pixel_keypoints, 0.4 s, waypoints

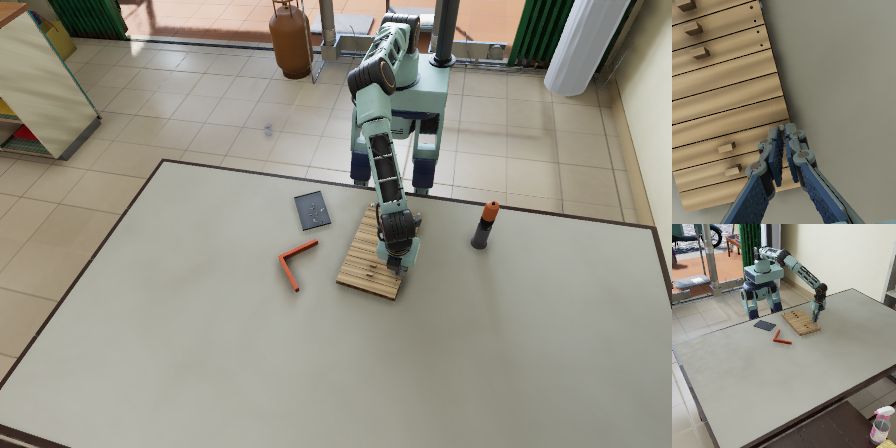R 178 129 1109, 15 44 88, 93 24 -28, 6. Base. Camera 1025, -8 -60 -80

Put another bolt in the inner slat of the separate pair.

R561545508558567506565569508 B500500500
